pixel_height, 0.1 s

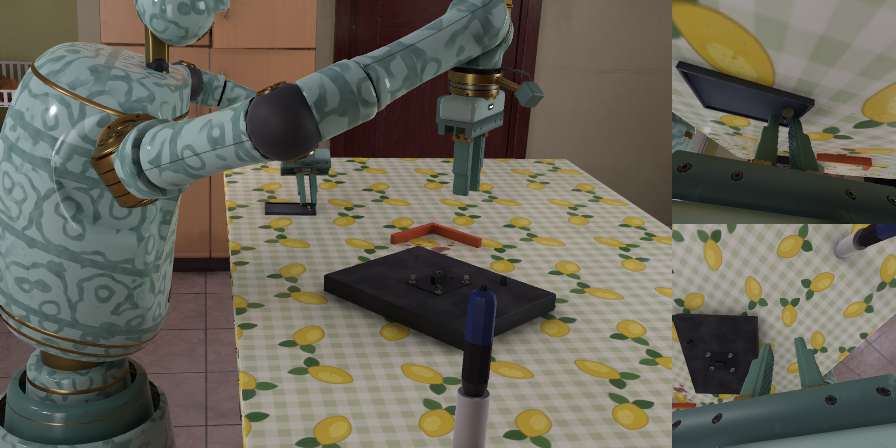R 188 324 1197, 0 100 0, -51 0 -86, 26. L -38 594 1993, 12 74 -66, 98 0 18, 13. Base. Camera 617, 1 31 95, 100 -4 0

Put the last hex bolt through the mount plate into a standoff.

R466182293 L307200022499500500503
